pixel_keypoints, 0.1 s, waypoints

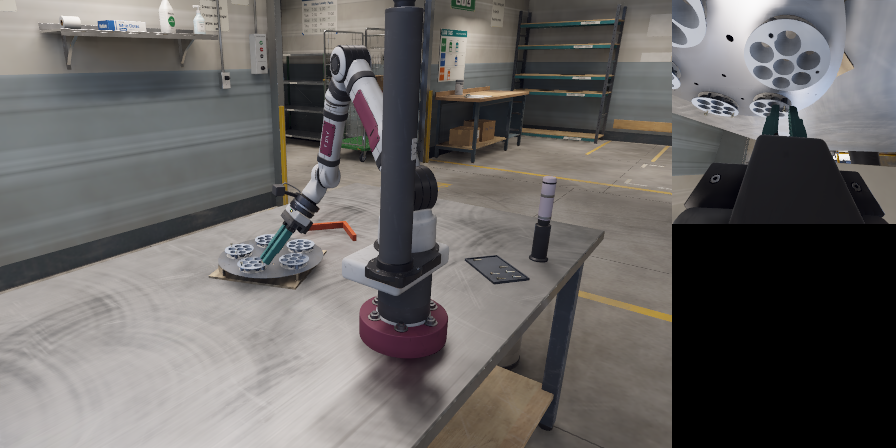R -167 81 1149, -59 81 5, 36 32 -87, 13. Camera 510, -1 -94 -33

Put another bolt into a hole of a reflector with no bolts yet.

R459488500
